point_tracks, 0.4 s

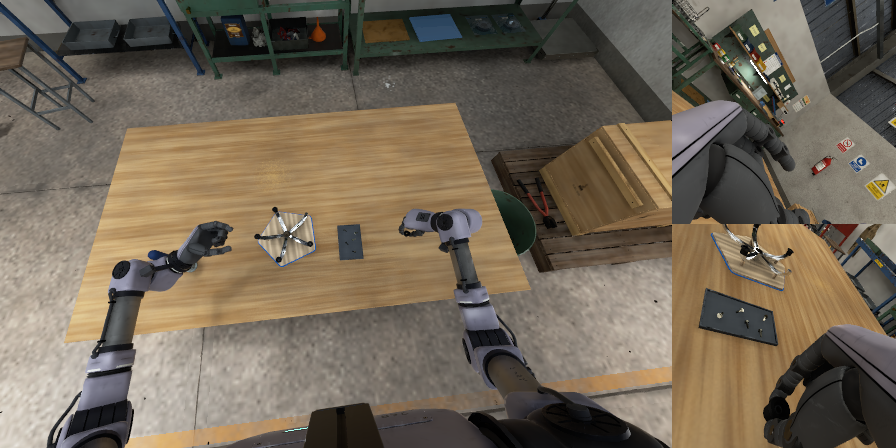R 264 32 831, 0 36 93, -89 -42 16, 4, tips 15 33 125, 22 59 126, 5 44 65, -12 42 58, -28 39 53. L -291 40 603, 99 1 -11, -4 96 -27, 21, tips 15 -21 125, 23 -71 126, 5 -44 74, -11 -40 66, -27 -38 59. Base. Camera 890, 0 -36 -93
0: (417.2, 219.4, 0.719)
1: (409.2, 232.9, 0.829)
2: (403.1, 230.2, 0.833)
3: (0.015, 0.033, 0.125)
4: (0.022, 0.059, 0.126)
5: (0.005, 0.044, 0.065)
6: (-0.012, 0.042, 0.058)
7: (-0.028, 0.039, 0.053)
10: (185.9, 237.2, 0.616)
11: (225.6, 245.4, 0.597)
12: (228.1, 230.3, 0.608)
13: (0.015, -0.021, 0.125)
14: (0.023, -0.071, 0.126)
15: (0.005, -0.044, 0.074)
16: (-0.011, -0.040, 0.066)
17: (-0.027, -0.038, 0.059)
base: (0.000, 0.000, 0.000)

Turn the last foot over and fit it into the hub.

0: (415.8, 219.1, 0.720)
1: (407.3, 232.4, 0.830)
2: (402.3, 230.1, 0.833)
3: (0.016, 0.039, 0.123)
4: (0.021, 0.052, 0.123)
7: (-0.027, 0.040, 0.053)
10: (184.2, 236.6, 0.615)
11: (224.1, 244.9, 0.597)
12: (226.6, 229.7, 0.608)
14: (0.023, -0.072, 0.126)
17: (-0.027, -0.038, 0.058)
base: (0.040, 0.079, 0.084)
